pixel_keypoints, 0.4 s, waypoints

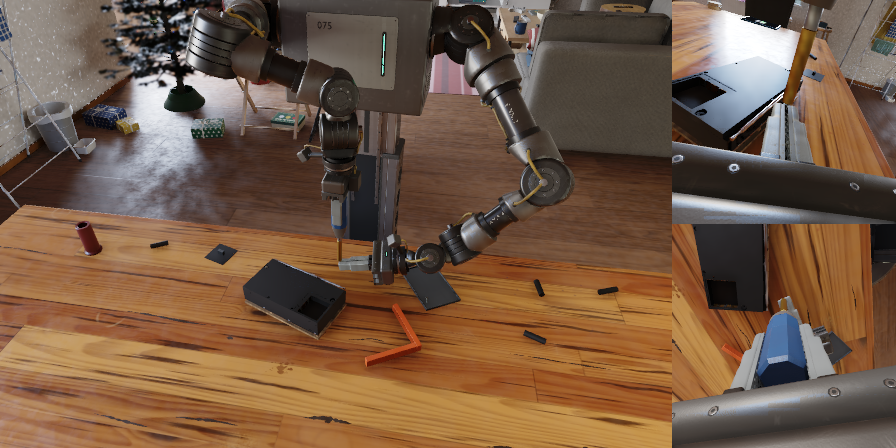R 9 -22 1073, 2 79 62, 27 -60 76, 34. L 20 100 1168, -98 8 19, 10 -62 78, 2. Base. Camera 892, -2 -78 -62

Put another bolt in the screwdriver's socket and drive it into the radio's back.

R502416500503489512504481488 L556554500507555497507561502
